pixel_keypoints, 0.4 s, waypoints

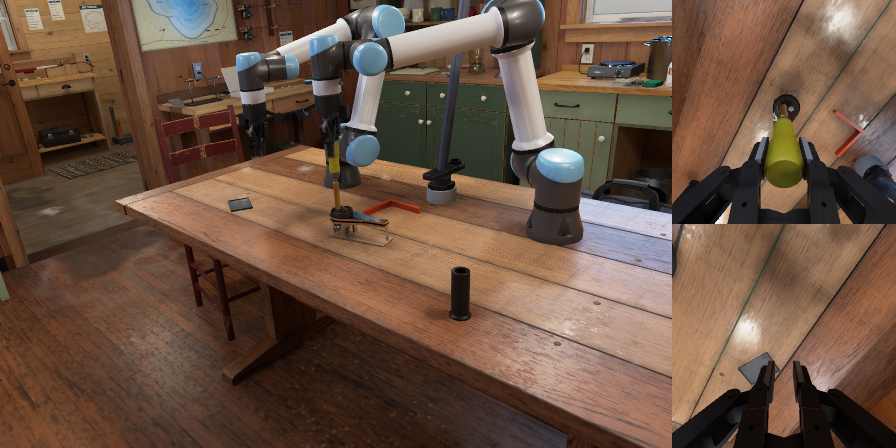R -247 -245 1716, 8 92 38, -24 39 -89, 21. L -10 -215 1480, 8 92 38, 26 -39 88, 34. Camera 641, -8 -92 -38

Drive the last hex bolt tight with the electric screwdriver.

R419332500 L493322502498384498494389505
